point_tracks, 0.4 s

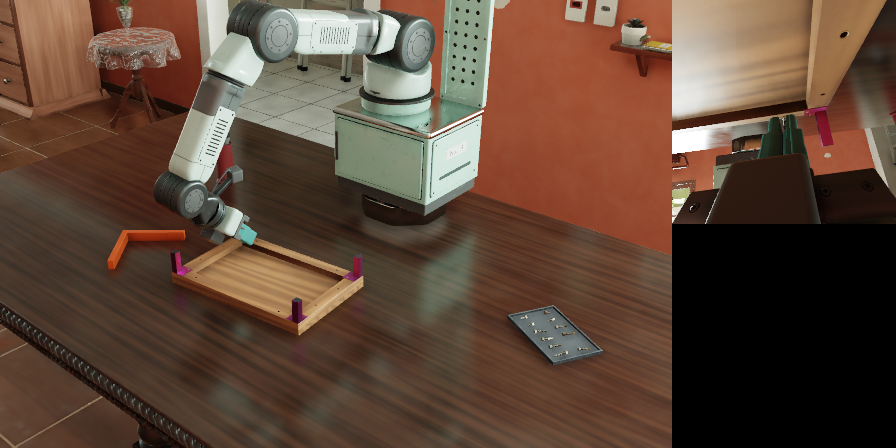R -181 24 1637, 44 35 83, -81 -25 53, 6. Camera 815, 0 -89 -46
0: (212.1, 213.6, 1.537)
1: (250.3, 236.6, 1.630)
2: (240.6, 233.2, 1.644)

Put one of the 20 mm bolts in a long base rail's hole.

0: (214.2, 213.5, 1.543)
1: (252.5, 235.6, 1.636)
2: (243.8, 232.8, 1.649)
